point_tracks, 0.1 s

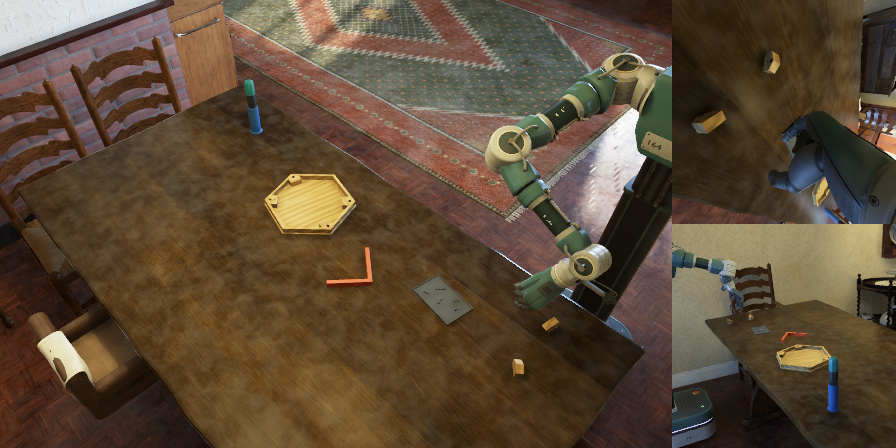R 495 180 1378, -6 5 100, -70 71 -8, 32, tips 15 14 124, 15 79 125, 6 43 74, -10 41 66, -22 39 60. Base. Camera 2011, -2 -69 -72
0: (547.4, 296.3, 1.258)
1: (532.7, 285.1, 1.380)
2: (519.3, 299.4, 1.376)
3: (0.015, 0.014, 0.124)
4: (0.015, 0.079, 0.125)
5: (0.006, 0.043, 0.074)
6: (-0.010, 0.041, 0.066)
7: (-0.022, 0.039, 0.060)
base: (0.000, 0.000, 0.000)

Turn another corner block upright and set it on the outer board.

0: (560.9, 316.9, 1.253)
1: (548.3, 300.1, 1.372)
2: (533.1, 313.3, 1.373)
5: (0.006, 0.043, 0.075)
6: (-0.010, 0.041, 0.065)
7: (-0.021, 0.039, 0.059)
